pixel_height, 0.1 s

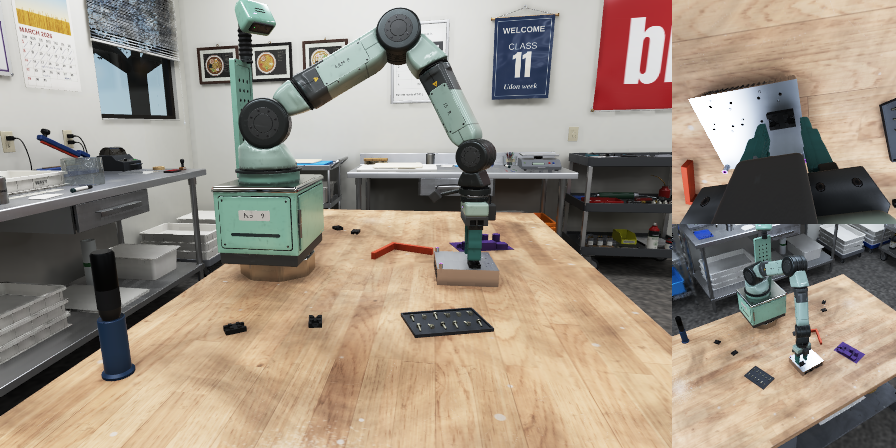R 313 297 998, 1 100 0, -16 0 -99, 43. Camera 372, 0 22 98, 100 2 0

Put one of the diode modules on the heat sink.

R463248086500498501513
